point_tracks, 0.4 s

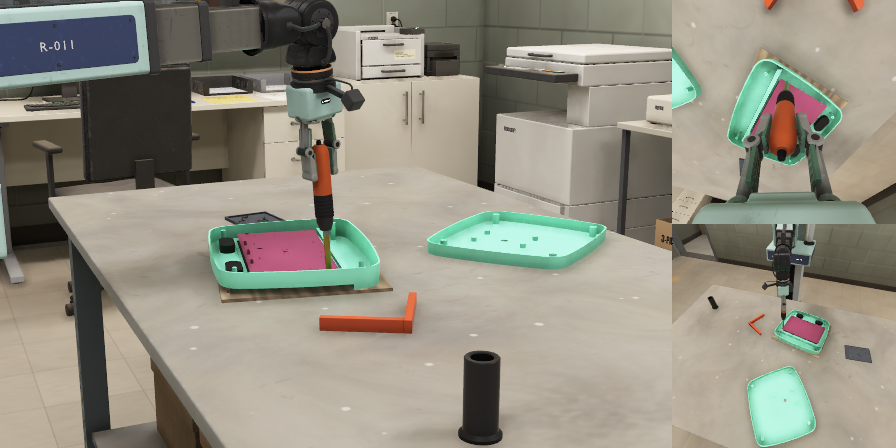R -25 -88 1534, 7 94 34, -73 28 -62, 31. Base. Camera 473, -1 -97 -23
0: (312.7, 91.5, 1.493)
1: (330.9, 162.7, 1.550)
2: (307.0, 170.7, 1.518)
base: (0.000, 0.000, 0.000)

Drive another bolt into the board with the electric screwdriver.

0: (308.8, 99.3, 1.488)
1: (326.8, 169.9, 1.545)
2: (307.8, 177.4, 1.520)
